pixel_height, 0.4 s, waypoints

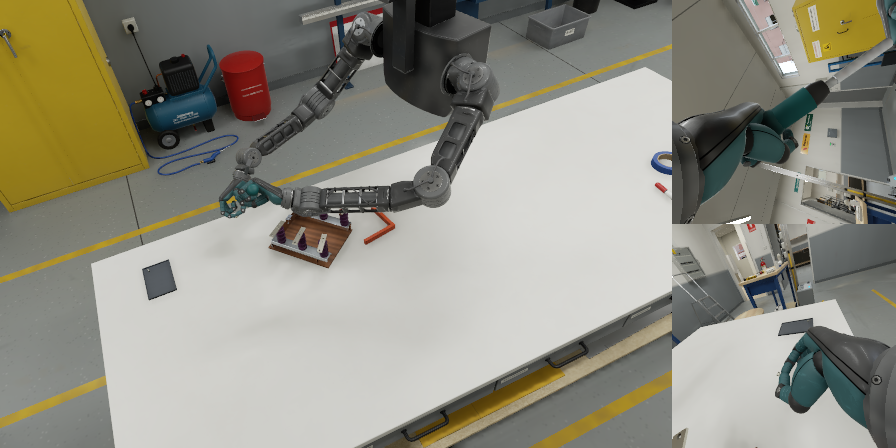R -446 1221 1245, 26 65 -71, -95 5 -31, 0, tips 18 39 106, 19 52 108, 7 44 66, -10 42 59. L -376 997 1077, -87 14 -48, 46 60 -65, 0, tips 36 -63 103, 20 -36 69, 5 -35 68, -9 -32 63. Base. Camera 1340, -6 71 70, 100 8 0

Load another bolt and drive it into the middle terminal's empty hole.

R237217121484488493500t500502499i501497499m500500500r500500500 L233214313513471485500t499498499i501492487m500489491r499492490
